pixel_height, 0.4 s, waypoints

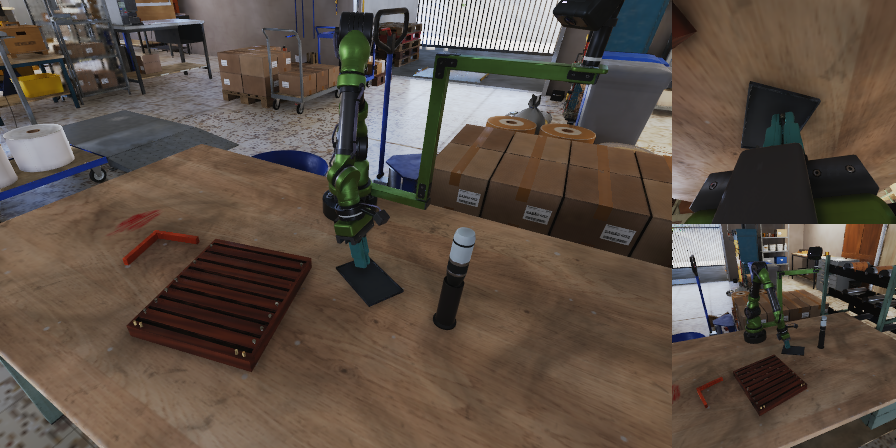R 67 555 691, 22 97 -14, 53 0 85, 6. Camera 586, 0 54 84, 100 -1 0

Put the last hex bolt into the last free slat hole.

R361262032501453502499
